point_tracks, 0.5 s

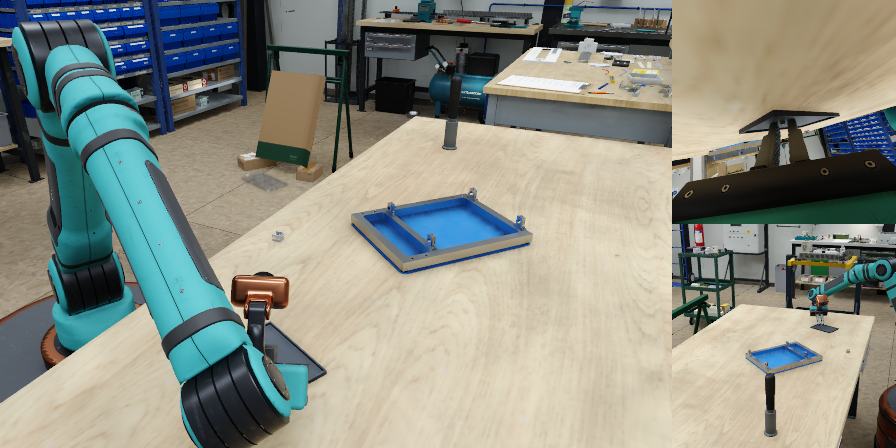R -86 206 708, 3 17 99, -100 -3 4, 12. Base. Camera 518, 0 -90 -44
0: (255.9, 385.9, 0.590)
1: (283.7, 373.7, 0.708)
2: (260.5, 372.6, 0.709)
base: (0.000, 0.000, 0.000)

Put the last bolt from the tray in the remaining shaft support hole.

0: (255.8, 383.8, 0.589)
1: (279.3, 371.8, 0.706)
2: (264.7, 371.1, 0.707)
